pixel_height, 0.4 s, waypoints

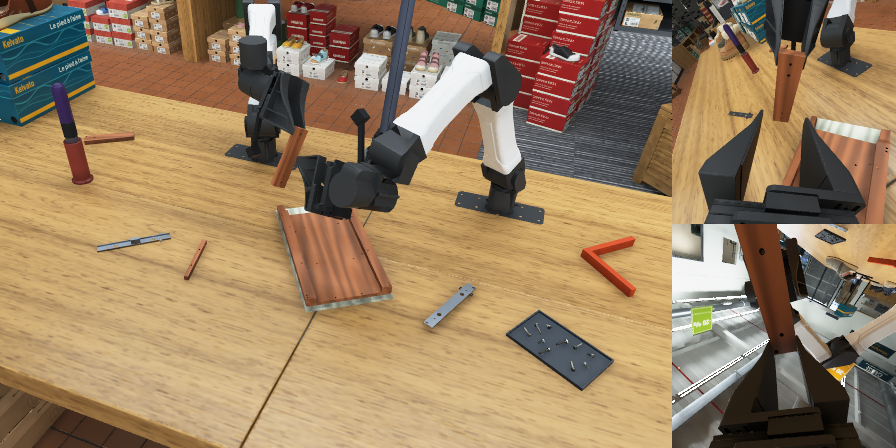R -62 505 996, 65 -1 -76, 66 51 56, 28. L -31 537 931, -74 30 60, 65 56 52, 49. Camera 725, 2 59 81, 100 -3 0

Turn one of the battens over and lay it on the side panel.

R295131220500500500490 L293156181504500494500
